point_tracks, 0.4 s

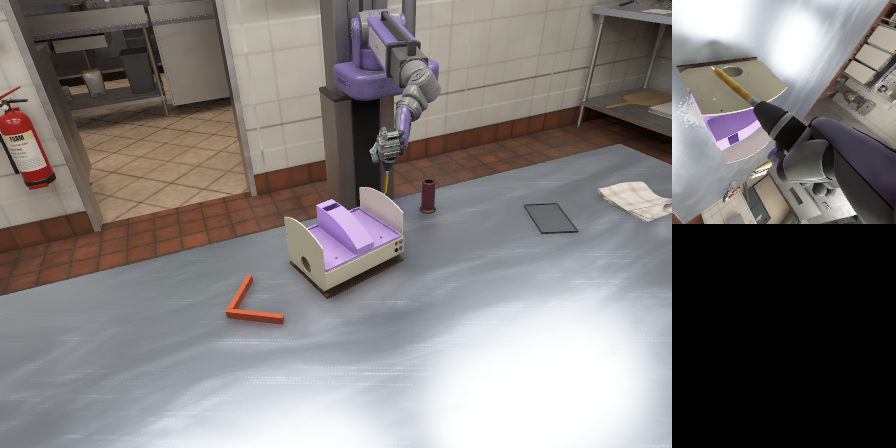R 74 -173 1096, -93 36 -7, 35 82 -45, 0, tips 36 65 102, 19 31 75, 6 29 74, -8 26 68, -19 29 64. Base. Camera 711, -6 -84 -53
0: (412.4, 133.3, 1.104)
1: (364.5, 147.5, 1.101)
2: (367.7, 153.8, 1.092)
3: (0.036, 0.065, 0.102)
4: (0.019, 0.031, 0.075)
5: (0.006, 0.029, 0.074)
6: (-0.008, 0.026, 0.068)
7: (-0.019, 0.029, 0.064)
base: (0.000, 0.000, 0.000)

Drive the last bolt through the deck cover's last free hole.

0: (403.8, 117.9, 1.082)
1: (355.0, 132.6, 1.078)
2: (358.2, 138.6, 1.068)
3: (0.034, 0.070, 0.099)
4: (0.019, 0.031, 0.056)
5: (0.006, 0.030, 0.072)
6: (-0.008, 0.027, 0.056)
7: (-0.015, 0.031, 0.062)
